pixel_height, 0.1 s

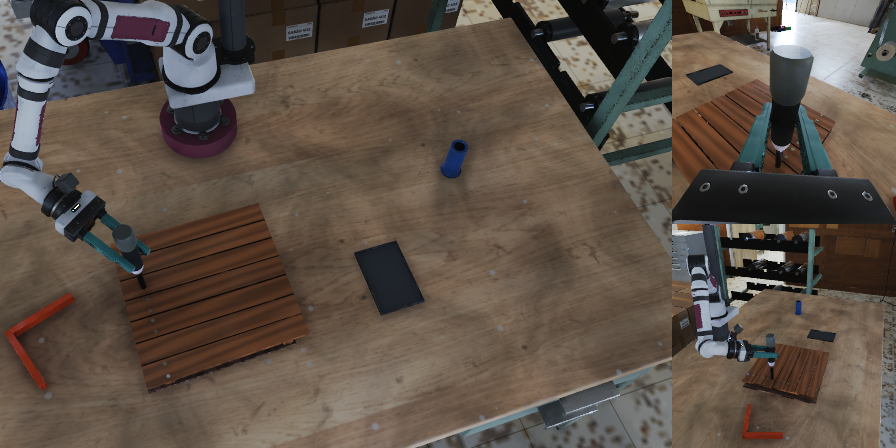R -262 1038 555, 82 31 -49, -52 1 -86, 29. Camera 1210, 7 85 52, 100 -8 0

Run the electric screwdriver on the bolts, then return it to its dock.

R136257168500494500471
